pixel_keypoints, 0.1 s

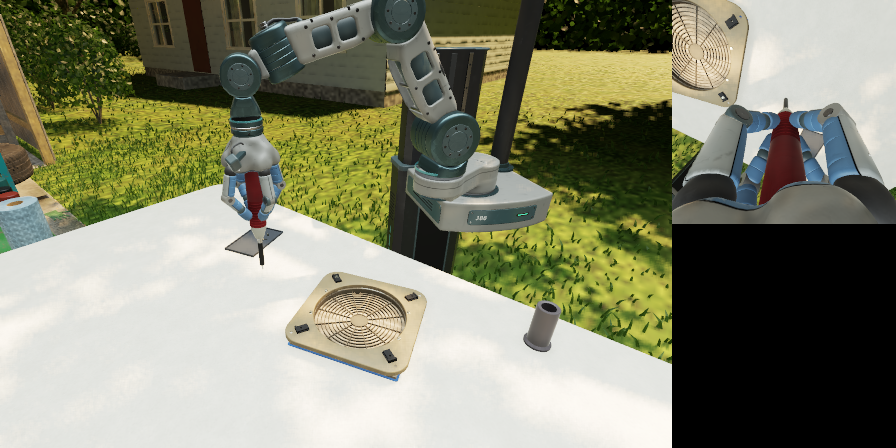R -164 -30 748, 1 88 47, -65 -35 67, 27, tips 0 -21 156, 23 0 156, 0 25 156, -23 0 157. Base. Camera 523, 0 -88 -47

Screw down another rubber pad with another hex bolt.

R423404449436493465424487442t501521489i464499477m503463476r541499470 B500500500
